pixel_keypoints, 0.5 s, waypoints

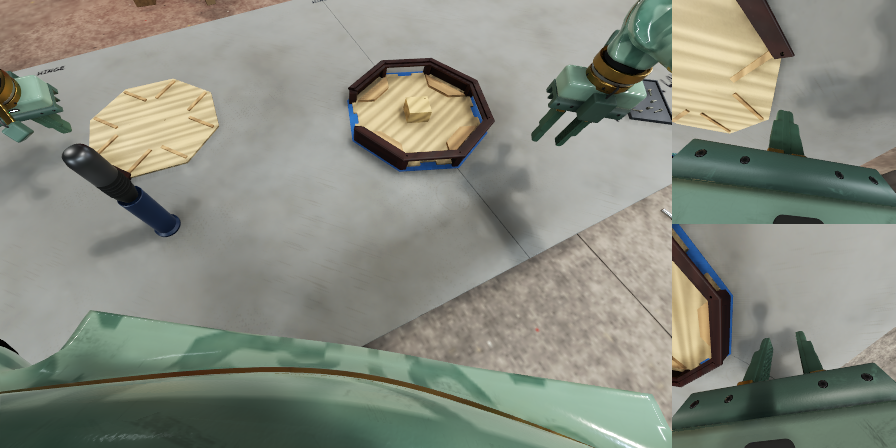R 406 -168 531, -2 43 90, 97 22 -8, 34. L -575 -206 588, -11 11 99, -94 31 -14, 0. Base. Camera 492, 0 -43 -90

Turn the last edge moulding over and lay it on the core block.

R768283500 L172308513
